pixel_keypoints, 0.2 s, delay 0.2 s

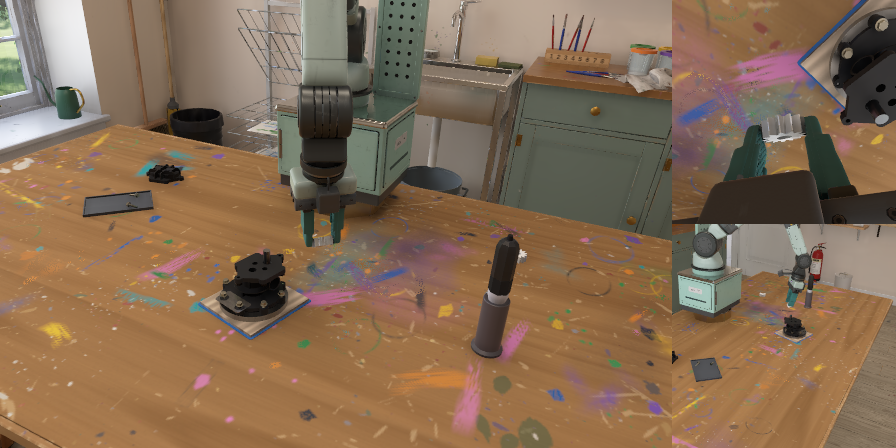R -23 17 868, -4 78 63, -97 12 -20, 36. Camera 545, 3 -88 -47

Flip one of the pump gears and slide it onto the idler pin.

R456440460471503490444511493
